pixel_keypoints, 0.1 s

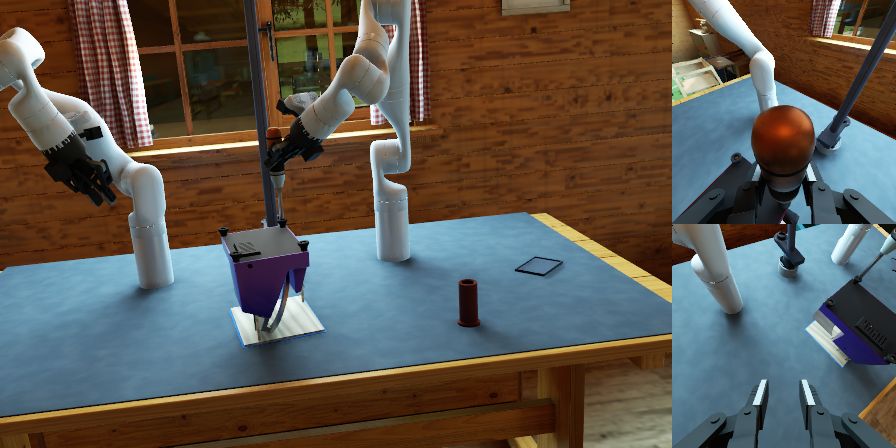R -489 -61 1352, 38 72 59, 88 -7 -48, 33. L -132 -148 1489, -60 44 67, 63 -25 73, 35. Camera 599, -8 -96 -27

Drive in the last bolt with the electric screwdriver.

L471362501445403492438406509
